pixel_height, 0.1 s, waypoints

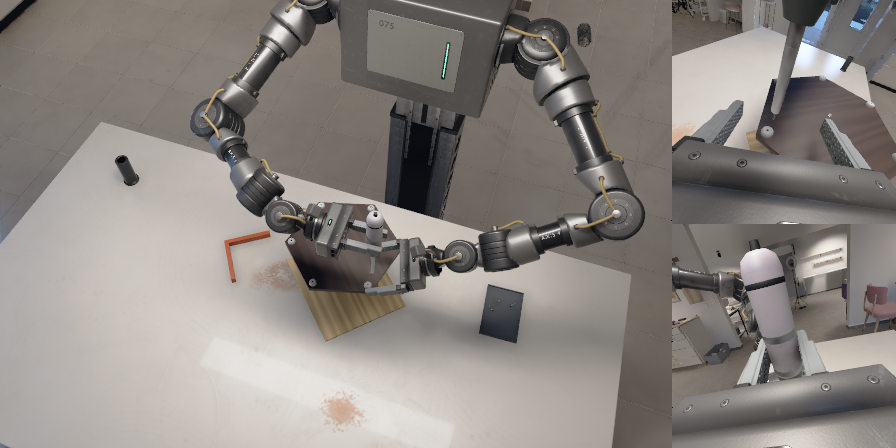R 62 1010 636, 95 0 -32, -32 0 -95, 34. L 52 1158 652, -93 36 6, 6 -1 100, 100. Base. Camera 1402, -2 83 56, 100 3 0

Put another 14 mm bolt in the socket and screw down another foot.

R375251367500499501466 L371269244500500500500 B500500501
